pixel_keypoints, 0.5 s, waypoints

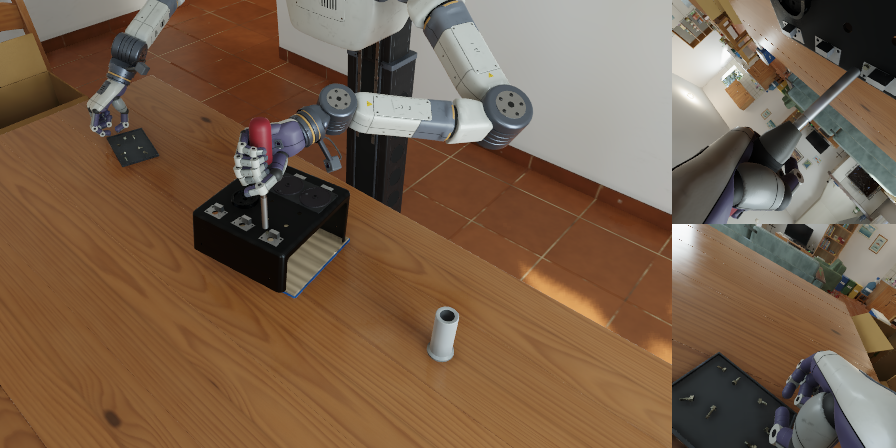R -584 -234 1507, 7 85 52, -75 39 -54, 3, tips 18 33 106, 18 60 108, 6 43 74, -10 40 66, -21 39 60. L -141 -60 926, -22 68 -70, 96 0 -29, 0, tips 35 -57 106, 19 -35 74, 6 -35 74, -9 -30 72, -21 -28 70. Base. Camera 1611, 0 -75 -66

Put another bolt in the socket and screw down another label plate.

R277293511290359507283360514t500500500i500499500m500500500r500500500l500500500 L434378499418442500407443500t499486492i501492481m500492477r498489475l499487474 B500500500
